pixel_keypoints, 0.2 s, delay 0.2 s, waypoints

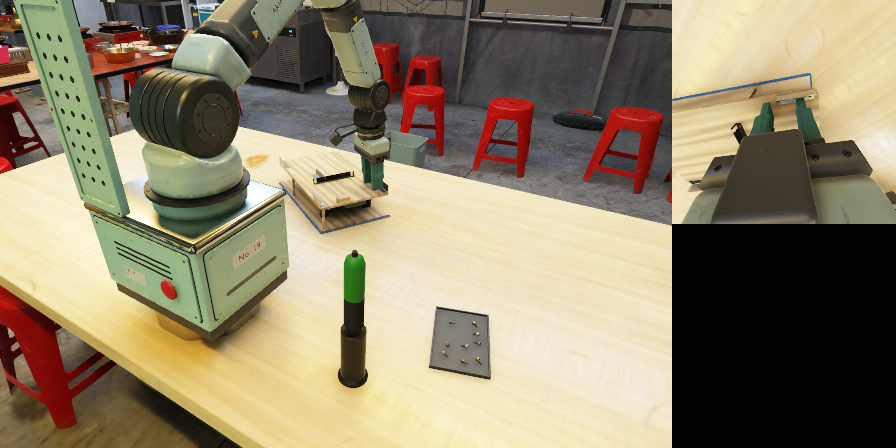R 94 -109 1144, 8 84 54, 42 46 -78, 34. Camera 579, -1 -86 -51

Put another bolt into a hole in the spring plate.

R533357492530420492541431492
